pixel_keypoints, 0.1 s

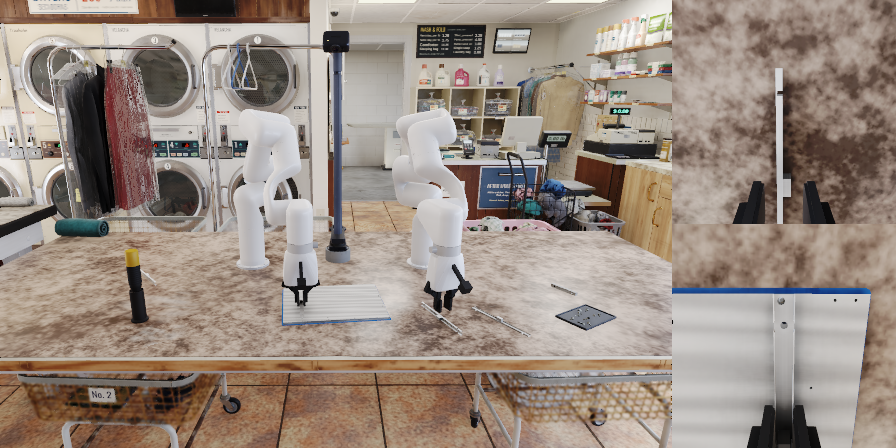R -105 220 1370, 0 96 28, -99 3 -10, 11. L 306 223 1297, 0 96 27, -93 10 -36, 26. Camera 627, 0 -96 -27

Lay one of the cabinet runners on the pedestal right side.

R464556502468612501461612502 L608556500
